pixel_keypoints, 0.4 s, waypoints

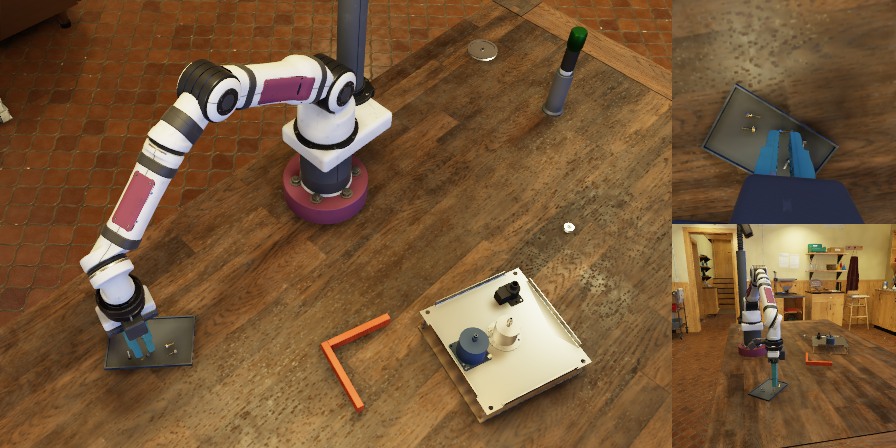R -321 205 1193, -1 61 79, -86 40 -31, 10. Camera 1880, 2 -61 -79

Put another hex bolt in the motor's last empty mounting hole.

R276632511300681509283691511
